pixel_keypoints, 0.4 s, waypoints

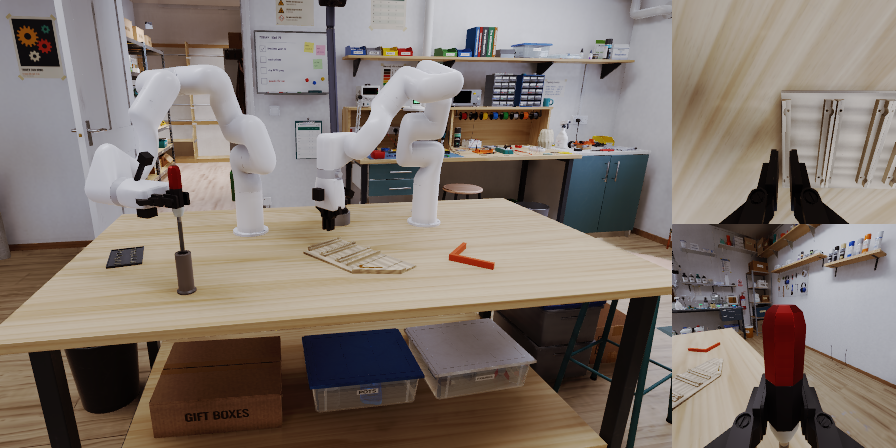R -385 -59 1020, 91 13 -40, -42 27 -87, 28. L -24 -6 1382, -1 95 30, 69 22 -69, 11. Camera 1245, 0 -96 -30

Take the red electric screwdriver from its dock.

R302433490341439478335441502 L492442500495498500488494500
